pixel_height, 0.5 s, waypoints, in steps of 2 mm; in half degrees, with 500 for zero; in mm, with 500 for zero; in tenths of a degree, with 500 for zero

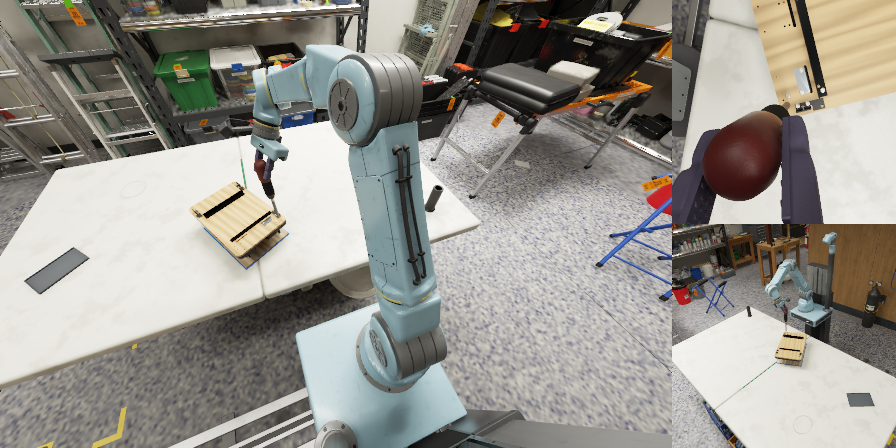R -209 380 495, -34 88 -33, -72 -1 70, 34. Base. Camera 693, 0 78 62, 100 0 0

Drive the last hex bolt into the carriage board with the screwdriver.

R258167156500500500491 B500500500
